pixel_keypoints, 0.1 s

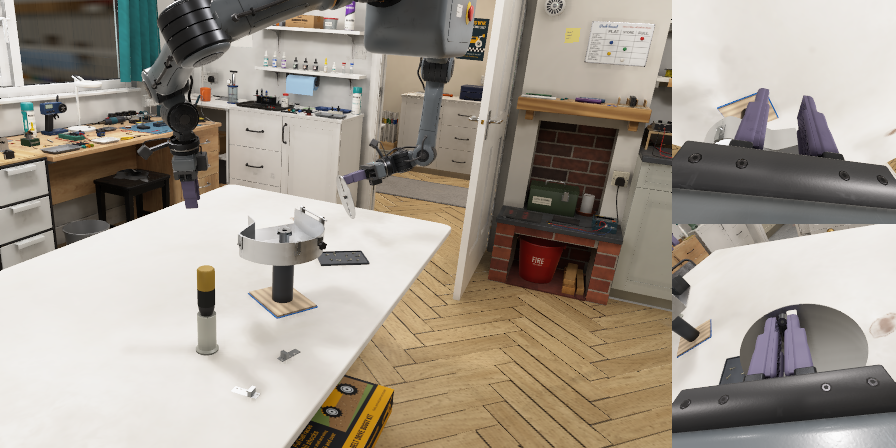R 35 -146 1814, -92 32 -24, -30 -13 95, 9. L -341 -59 1306, 0 87 50, -11 -50 86, 32. Base. Camera 652, 6 -94 -33

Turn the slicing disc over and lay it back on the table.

R533408486503425482500425477 L355394503370445515363465520 B500500500
